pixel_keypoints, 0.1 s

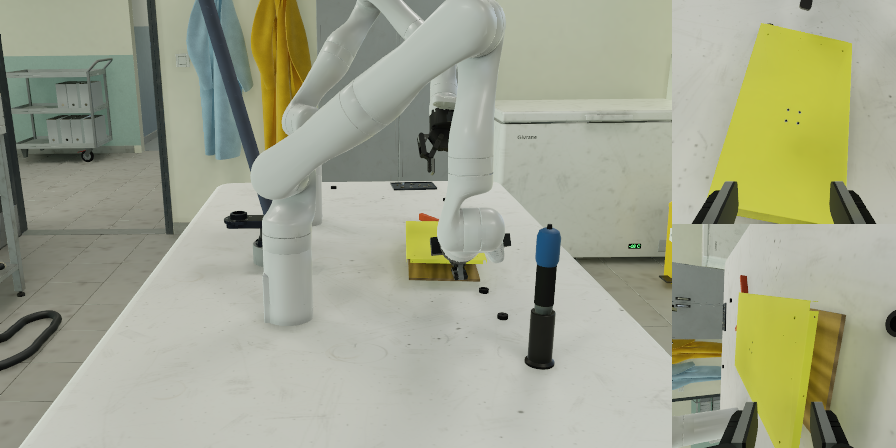R 242 53 1419, 8 14 99, 8 99 -15, 34. L 269 -139 1715, -3 95 -31, -99 -7 -11, 58. Camera 1303, -1 -96 -28

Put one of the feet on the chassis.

R628506504618516504625554496 L610341513596405516624410524
